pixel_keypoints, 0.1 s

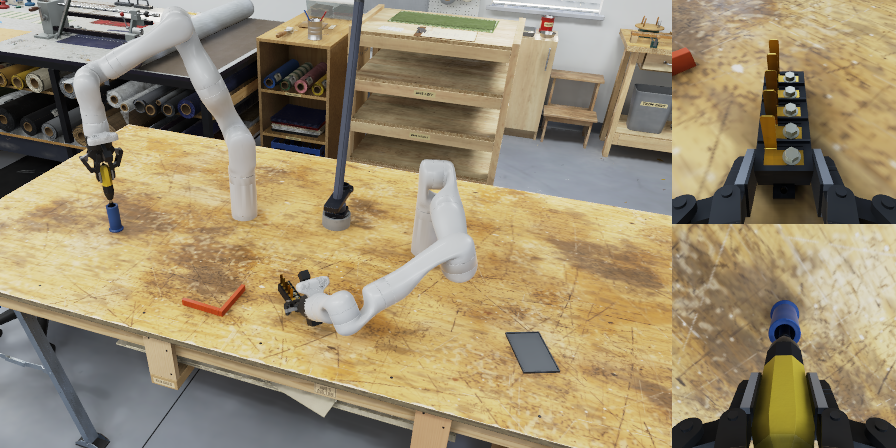R -749 -163 1869, -5 83 55, -82 29 -50, 31. L -109 223 1639, -42 4 91, 88 -22 42, 36. Camera 1078, 3 -85 -53

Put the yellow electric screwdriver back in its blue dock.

R265382505275430501268433509 L477620500469612499453618501
